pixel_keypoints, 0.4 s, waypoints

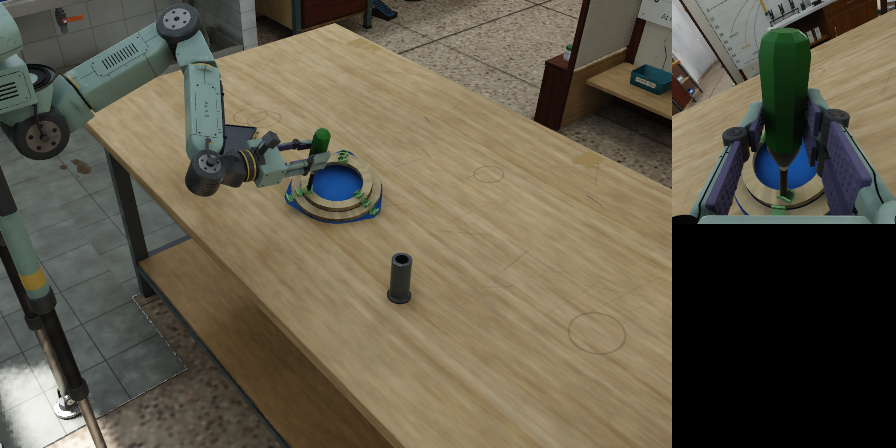R -44 -149 1392, 83 -22 52, 45 81 -38, 33. Base. Camera 927, 0 -78 -62

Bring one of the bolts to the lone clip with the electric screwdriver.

R428407500474381498482403501
